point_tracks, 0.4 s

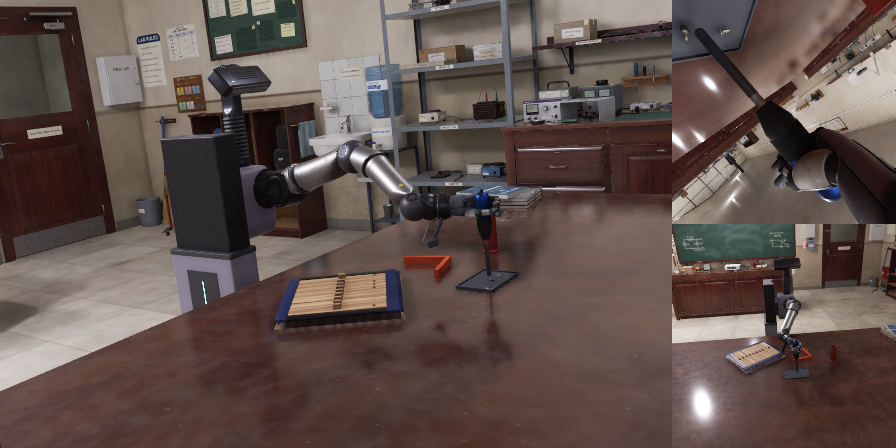R 374 -26 1652, 61 14 -78, 79 -21 58, 0, tips 12 50 97, 17 40 99, 4 30 99, -9 38 95. Base. Camera 526, -11 -97 -20
0: (458.3, 205.7, 1.746)
1: (494.0, 212.6, 1.646)
2: (499.7, 210.9, 1.657)
3: (0.012, 0.050, 0.097)
4: (0.017, 0.040, 0.099)
5: (0.004, 0.030, 0.099)
6: (-0.009, 0.038, 0.095)
base: (0.000, 0.000, 0.000)

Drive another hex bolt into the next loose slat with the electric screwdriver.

0: (456.3, 204.0, 1.745)
1: (492.0, 211.1, 1.645)
2: (497.7, 209.3, 1.657)
3: (0.021, 0.062, 0.090)
4: (0.017, 0.037, 0.099)
5: (0.004, 0.028, 0.099)
